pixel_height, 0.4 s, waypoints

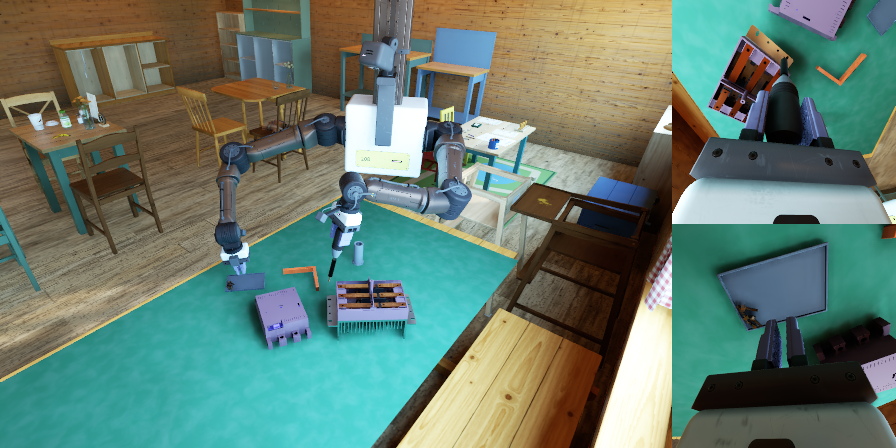R -354 939 1196, 12 99 10, 99 -13 8, 10. L 16 682 1024, -20 98 -3, -49 -7 87, 37. Base. Camera 1024, 0 53 85, 100 0 0

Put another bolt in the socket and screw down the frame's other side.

R237269079489450500500 L351239368504496478464 B500500500
